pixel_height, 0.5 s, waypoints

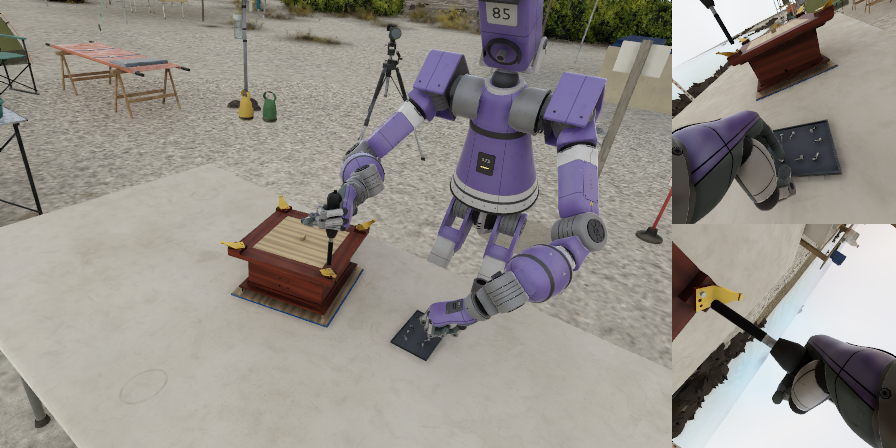R -31 471 837, -93 7 -36, 36 7 -93, 0, tips 12 50 118, 20 32 117, 6 41 73, -10 38 71. L 306 736 800, 4 99 17, 97 -1 -22, 3, tips 18 -34 107, 18 -60 108, 7 -43 74, -10 -40 66. Base. Camera 763, 4 49 87, 100 -7 0

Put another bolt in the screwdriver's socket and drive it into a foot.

R305222292500500499500t517520488i502490493m500501497r500501494 L434333015499503500497t500498499i500503499m500500497r500500497 B500500500
